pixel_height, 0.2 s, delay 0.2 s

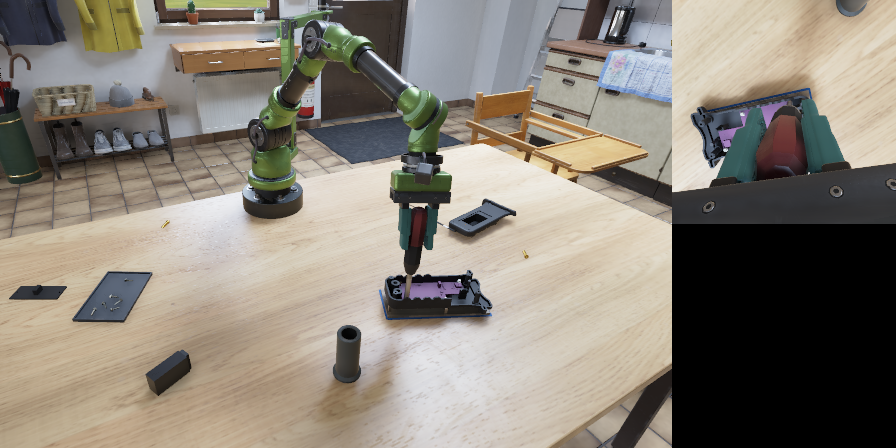R 153 407 622, 1 96 -28, -100 0 -3, 32. Camera 584, 2 52 86, 100 -3 0

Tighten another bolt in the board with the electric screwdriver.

R415239180500500499468
